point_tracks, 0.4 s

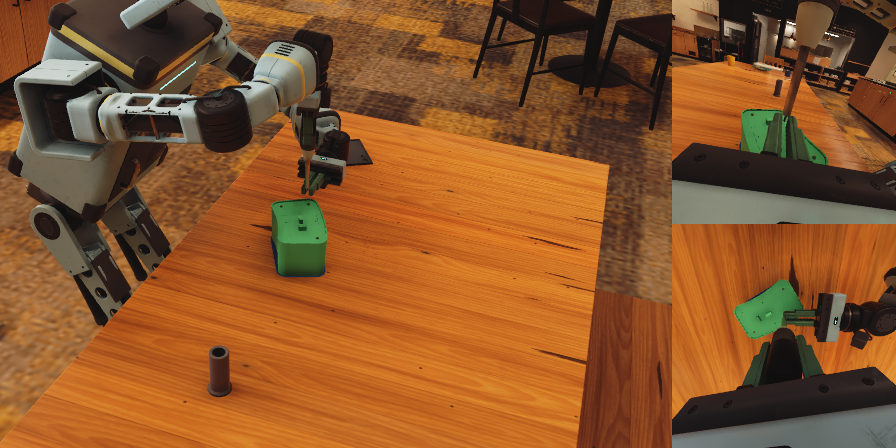R -61 -201 1871, -5 83 55, 10 -55 83, 34. L -65 -83 1961, -31 54 -78, -95 -21 23, 7. Base. Camera 1923, 6 -83 -55
0: (309.9, 85.2, 1.805)
1: (306.4, 139.7, 1.849)
2: (309.4, 128.9, 1.894)
10: (323.9, 163.5, 2.055)
11: (302.1, 187.0, 1.964)
12: (312.9, 189.4, 1.958)
base: (0.000, 0.000, 0.000)

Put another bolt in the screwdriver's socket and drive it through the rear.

0: (309.8, 85.1, 1.804)
1: (307.4, 136.1, 1.863)
2: (308.5, 132.0, 1.879)
10: (325.4, 161.1, 2.065)
11: (303.4, 184.2, 1.975)
12: (314.9, 186.8, 1.969)
